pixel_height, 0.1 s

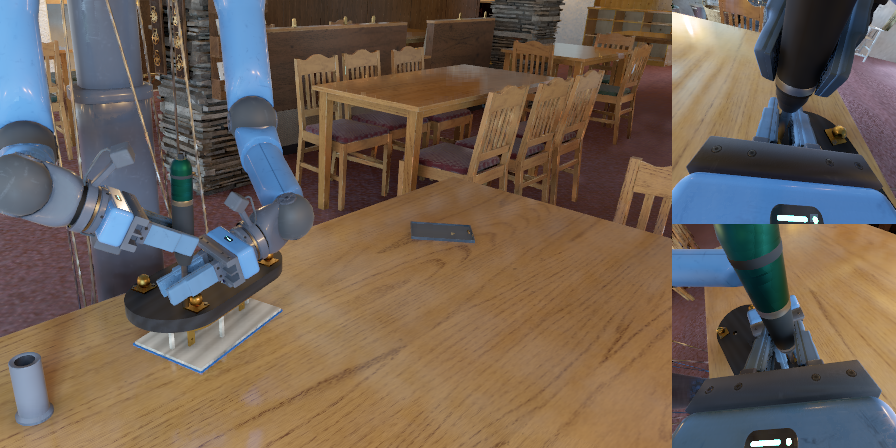R -206 358 793, 77 48 42, 46 4 -88, 30. L -224 433 781, -73 29 -62, -65 -4 76, 19. Base. Camera 573, 1 38 92, 100 -3 0

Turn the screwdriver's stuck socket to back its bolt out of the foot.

R182237216500500500470 L170288139500520500500 B500500500
